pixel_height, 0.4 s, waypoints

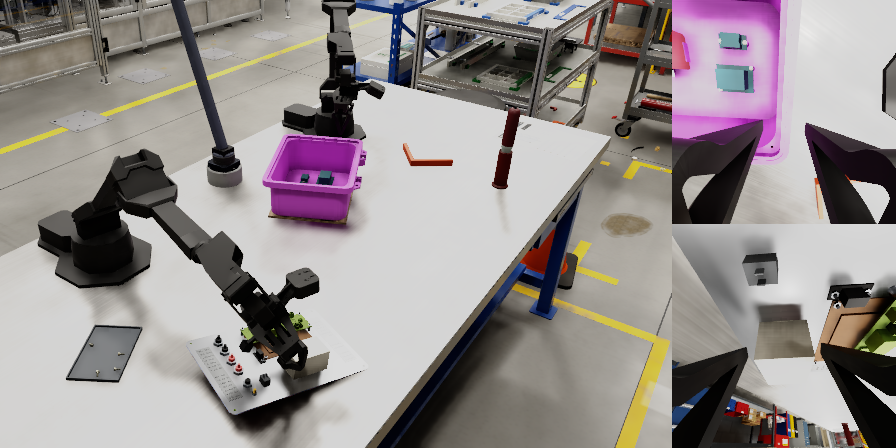R -55 792 858, 39 89 24, -54 1 84, 66. L 41 706 1699, 0 100 0, 13 0 99, 38. Camera 852, 2 52 86, 100 -3 0

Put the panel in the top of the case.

R295358041500500500500 L342126149500500500499
